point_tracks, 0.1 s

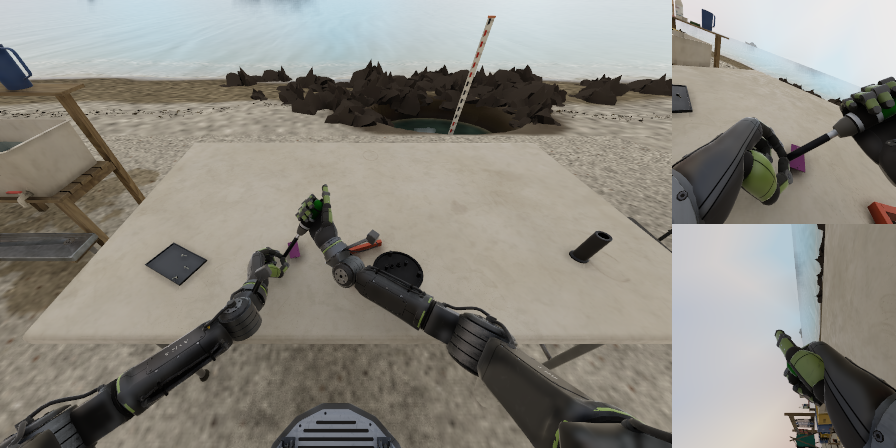R -93 -66 595, -69 -61 -38, 0 -52 86, 0, tips 65 95 80, 22 45 80, 5 35 69, -11 33 67, -29 47 75. L -145 97 672, 56 -9 82, 69 60 -41, 0, tips 18 -41 105, 19 -53 107, 7 -45 63, -10 -43 56, -22 -42 51. Base. Head 0 45. Camera 585, 0 -71 -71
0: (331.4, 225.8, 0.640)
1: (297.3, 198.4, 0.586)
2: (298.4, 195.0, 0.603)
3: (0.065, 0.095, 0.080)
4: (0.022, 0.045, 0.080)
5: (0.005, 0.035, 0.069)
6: (-0.011, 0.033, 0.067)
7: (-0.029, 0.047, 0.075)
10: (246.8, 267.5, 0.573)
11: (285.8, 259.6, 0.668)
12: (281.5, 254.9, 0.676)
13: (0.018, -0.041, 0.105)
14: (0.019, -0.053, 0.107)
15: (0.007, -0.045, 0.063)
16: (-0.010, -0.043, 0.056)
17: (-0.022, -0.042, 0.051)
base: (0.000, 0.000, 0.000)
head: (0.001, 0.786)

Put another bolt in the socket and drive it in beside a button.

0: (329.7, 227.8, 0.640)
1: (295.7, 200.3, 0.587)
2: (296.8, 196.9, 0.604)
3: (0.064, 0.096, 0.080)
4: (0.022, 0.046, 0.080)
5: (0.005, 0.036, 0.068)
6: (-0.011, 0.033, 0.065)
10: (247.2, 267.0, 0.573)
11: (286.2, 259.1, 0.667)
12: (281.9, 254.4, 0.675)
13: (0.019, -0.045, 0.103)
14: (0.020, -0.048, 0.104)
17: (-0.021, -0.042, 0.051)
